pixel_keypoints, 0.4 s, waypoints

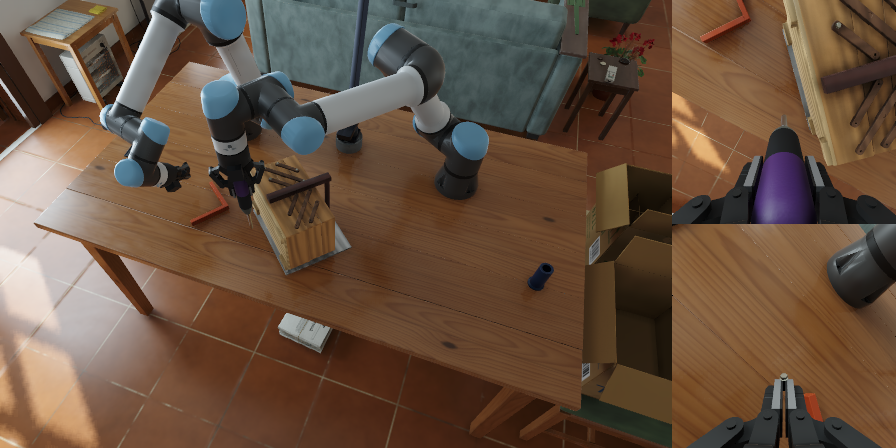R -507 -162 1480, 21 -8 97, 84 -49 -22, 2. L -239 -91 1126, -1 60 80, 98 -14 11, 35. Camera 1169, 0 -60 -80

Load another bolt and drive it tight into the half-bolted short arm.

R336462466363451460366450460 L397394500414443500397446501
